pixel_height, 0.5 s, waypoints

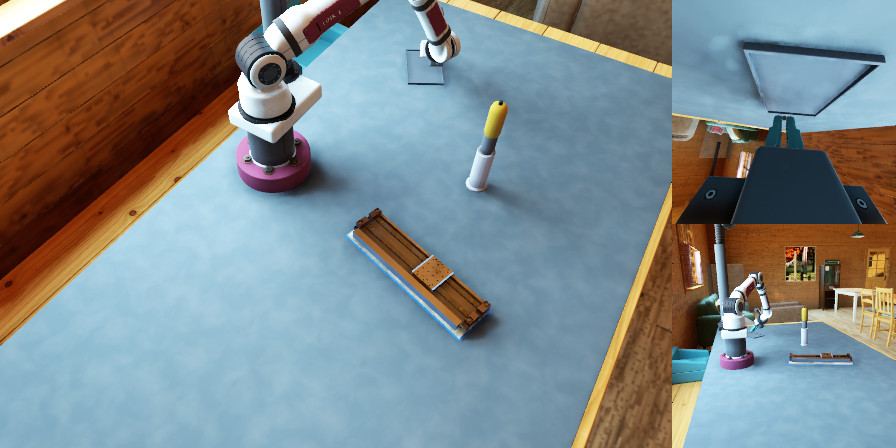R 257 910 1280, 3 61 79, -100 0 4, 6. Camera 946, 0 80 61, 100 0 0

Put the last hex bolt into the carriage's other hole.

R403085057471516514494
